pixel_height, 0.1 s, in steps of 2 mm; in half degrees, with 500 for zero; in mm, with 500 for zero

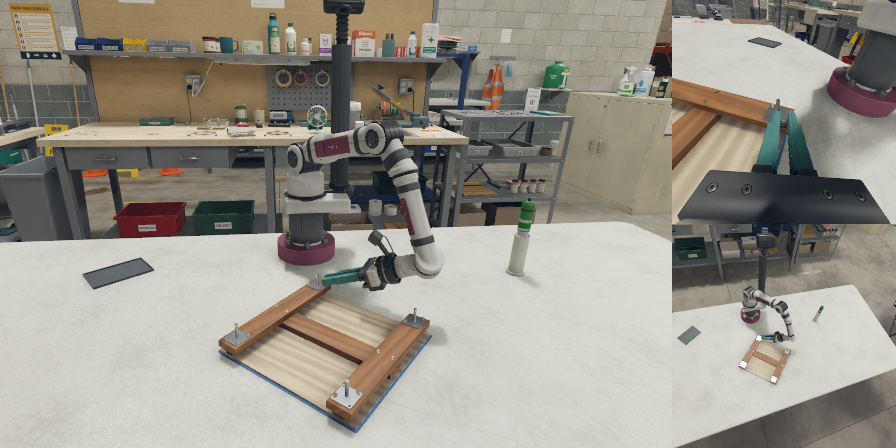R -9 467 842, -86 38 35, 37 -1 93, 10. Camera 1278, 1 36 93, 100 -2 0

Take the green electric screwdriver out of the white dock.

R329277407
